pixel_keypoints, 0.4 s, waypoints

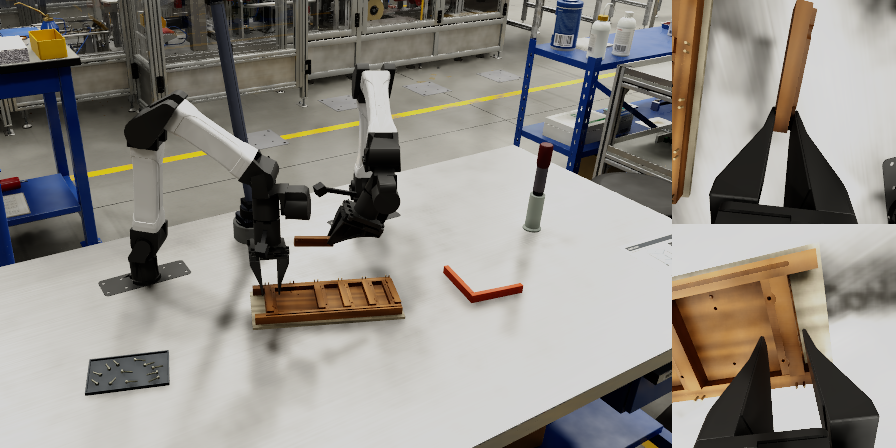R -138 139 1467, 2 96 26, -99 6 -14, 32. L -12 33 1604, -44 80 41, -15 -51 84, 15. Camera 873, 2 -88 -48

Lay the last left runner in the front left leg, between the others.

R432499490452581480425583488 L555462474523521465527531469
